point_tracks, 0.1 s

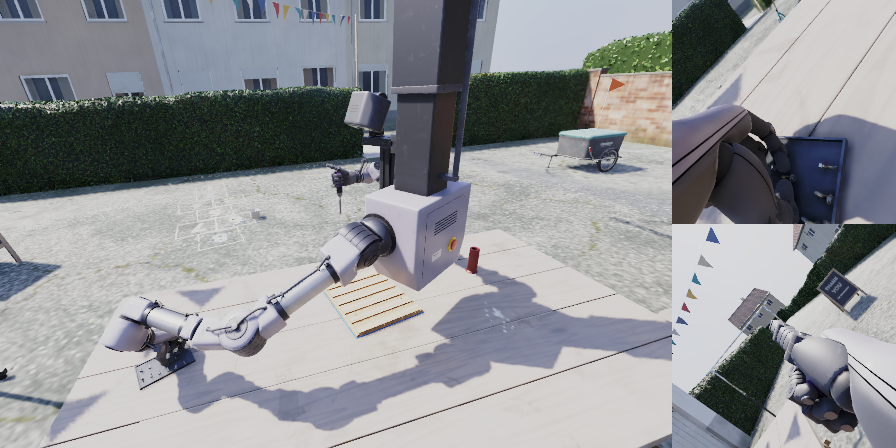R -14 -208 1414, -47 37 -80, -88 -19 43, 0, tips 65 96 80, 21 35 66, 5 32 61, -11 31 60, -28 42 72. L -494 411 933, 4 91 41, -15 41 -90, 0, tips 16 -35 108, 22 -57 109, 5 -43 74, -11 -40 66, -27 -38 60. Base. Camera 734, -5 -91 -41
0: (343.6, 172.1, 1.509)
1: (333.8, 178.5, 1.409)
2: (330.0, 177.9, 1.418)
3: (0.065, 0.096, 0.080)
4: (0.021, 0.035, 0.066)
5: (0.005, 0.032, 0.061)
6: (-0.011, 0.031, 0.060)
7: (-0.028, 0.042, 0.072)
10: (162.8, 327.2, 0.883)
11: (171.5, 360.1, 0.923)
12: (175.6, 354.8, 0.942)
13: (0.016, -0.035, 0.108)
14: (0.022, -0.057, 0.109)
15: (0.005, -0.043, 0.074)
16: (-0.011, -0.040, 0.066)
17: (-0.027, -0.038, 0.060)
base: (0.000, 0.000, 0.000)

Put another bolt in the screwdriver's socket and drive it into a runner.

0: (343.7, 171.8, 1.509)
1: (333.9, 178.4, 1.409)
2: (330.1, 177.8, 1.418)
3: (0.064, 0.096, 0.080)
4: (0.021, 0.038, 0.062)
5: (0.005, 0.036, 0.056)
6: (-0.011, 0.033, 0.057)
7: (-0.028, 0.043, 0.071)
10: (163.5, 328.0, 0.885)
11: (172.2, 360.7, 0.925)
12: (176.3, 355.4, 0.943)
13: (0.017, -0.041, 0.105)
14: (0.022, -0.053, 0.107)
15: (0.005, -0.043, 0.071)
16: (-0.011, -0.040, 0.063)
17: (-0.027, -0.038, 0.058)
